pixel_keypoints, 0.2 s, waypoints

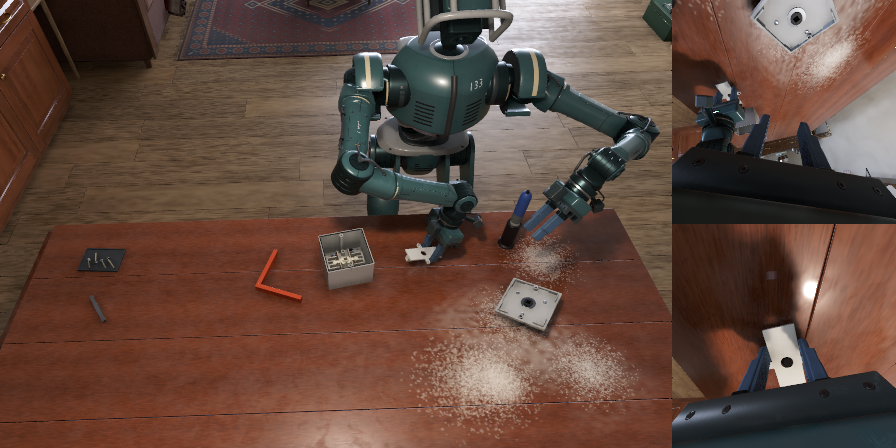R 266 77 1362, -27 69 67, 33 72 -61, 40. L 466 15 1134, -63 70 33, 3 45 -89, 40. Base. Camera 1121, -1 -64 -77

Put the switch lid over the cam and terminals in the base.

R612487485590522484598542488 L736452500700515499691498500 B500500500
